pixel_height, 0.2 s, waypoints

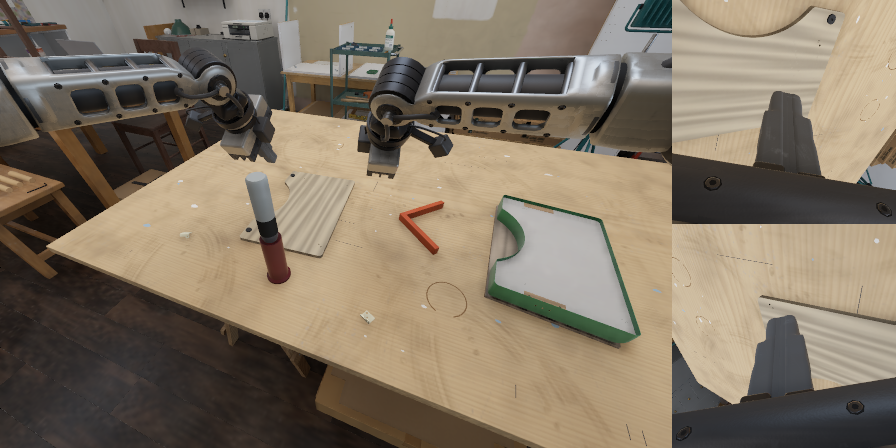R 86 266 471, 4 82 57, -15 57 -81, 0. L -145 270 522, 19 85 50, 23 -53 82, 0. Base. Head 4 42. Camera 430, 0 67 74, 100 0 0

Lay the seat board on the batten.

R363177126497509499500 L271165121500502500500 B500500500 E499500
